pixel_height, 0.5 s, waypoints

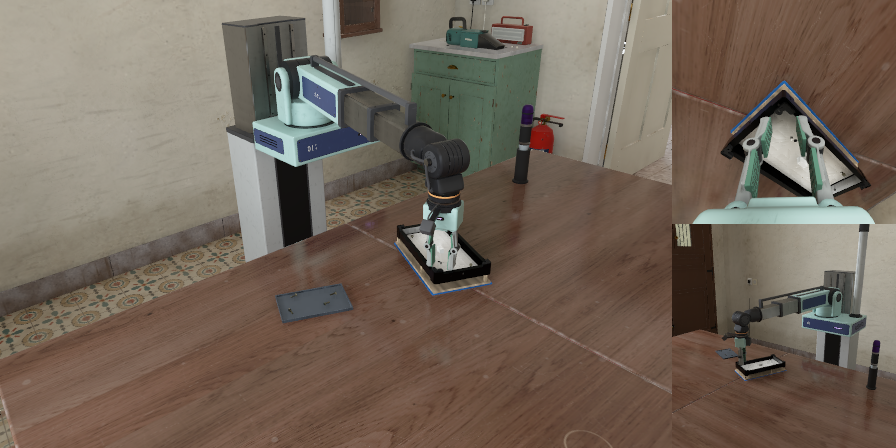R 195 595 1005, 0 100 0, -89 0 45, 32. Base. Camera 658, -2 44 90, 100 5 0

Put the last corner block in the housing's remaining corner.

R440259062500500500476
